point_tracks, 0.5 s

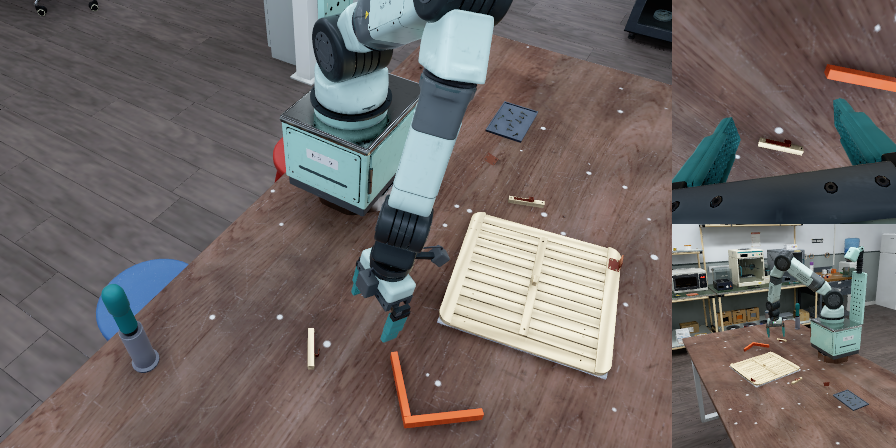R 67 151 971, -14 68 72, 46 69 -56, 94. Camera 903, 0 -68 -73
0: (387.8, 266.7, 0.884)
1: (357.7, 284.8, 1.003)
2: (390.2, 335.6, 0.939)

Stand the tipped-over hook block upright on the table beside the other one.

0: (331.9, 289.2, 0.891)
1: (318.9, 302.6, 1.016)
2: (322.4, 358.6, 0.939)
